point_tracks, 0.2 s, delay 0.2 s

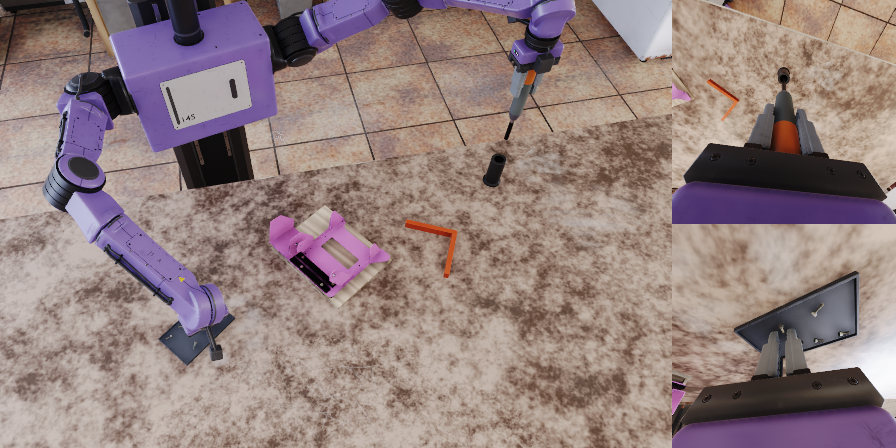R -296 221 1249, -18 30 94, -83 46 -31, 11. L 424 -307 1245, 1 57 82, 96 -23 15, 30. Base. Camera 1932, 0 -57 -82
0: (202.2, 312.3, 1.137)
1: (210.6, 316.8, 1.254)
2: (198.2, 323.8, 1.244)
10: (538.1, 42.6, 1.146)
11: (532.6, 84.9, 1.248)
12: (512.6, 89.3, 1.241)
base: (0.000, 0.000, 0.000)

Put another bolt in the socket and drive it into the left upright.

0: (202.9, 313.2, 1.142)
1: (211.4, 317.6, 1.259)
2: (199.0, 324.5, 1.250)
10: (537.9, 42.0, 1.145)
11: (526.5, 85.7, 1.245)
12: (518.4, 87.4, 1.242)
